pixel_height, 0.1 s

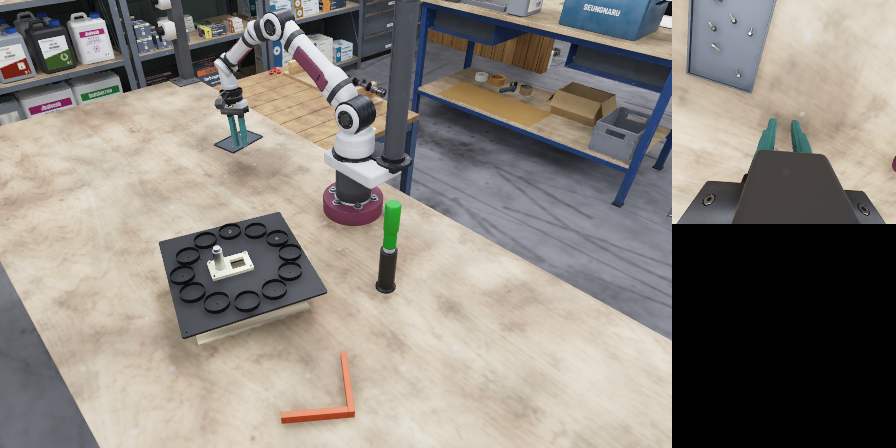R -303 744 1393, 9 99 -13, 93 -13 -34, 20. Camera 810, 0 61 79, 100 -1 0

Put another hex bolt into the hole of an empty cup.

R241136058516510500500
